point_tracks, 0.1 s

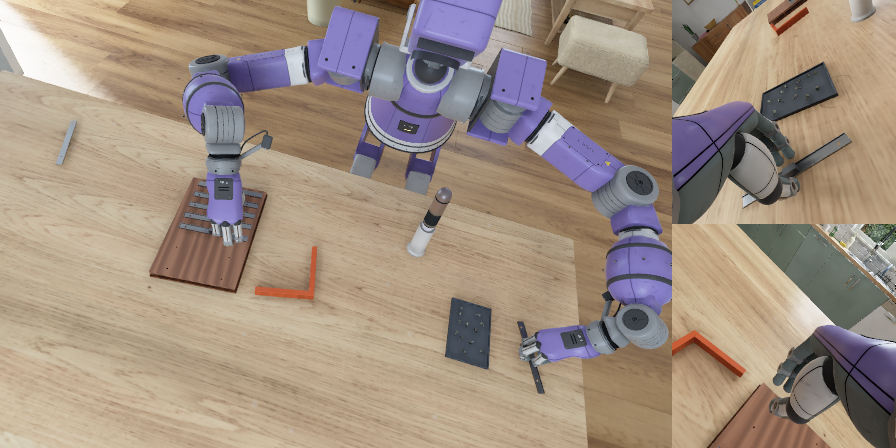R -210 15 896, -13 58 81, 8 82 -57, 15, tips 15 32 125, 24 62 126, 6 62 126, -10 40 66. L 440 286 960, -13 58 81, 99 4 13, 22, tips 15 -28 124, 24 -65 126, 6 -65 125, -10 -40 66. Base. Camera 902, 13 -58 -81
0: (229.6, 193.8, 0.800)
1: (233.9, 223.5, 0.906)
2: (233.0, 237.5, 0.886)
3: (0.015, 0.032, 0.125)
4: (0.024, 0.062, 0.126)
5: (0.006, 0.062, 0.126)
6: (-0.010, 0.040, 0.066)
10: (564.0, 331.9, 0.863)
11: (542.7, 352.3, 0.963)
12: (524.9, 352.1, 0.957)
13: (0.015, -0.028, 0.124)
14: (0.024, -0.065, 0.126)
15: (0.006, -0.065, 0.125)
16: (-0.010, -0.040, 0.066)
base: (0.000, 0.000, 0.000)

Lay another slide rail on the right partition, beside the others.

0: (229.5, 193.8, 0.800)
1: (233.9, 223.5, 0.906)
2: (232.9, 237.5, 0.886)
4: (0.024, 0.063, 0.126)
10: (563.2, 332.5, 0.866)
11: (542.0, 352.7, 0.965)
12: (524.2, 352.6, 0.960)
14: (0.024, -0.066, 0.126)
15: (0.006, -0.066, 0.125)
16: (-0.010, -0.040, 0.065)
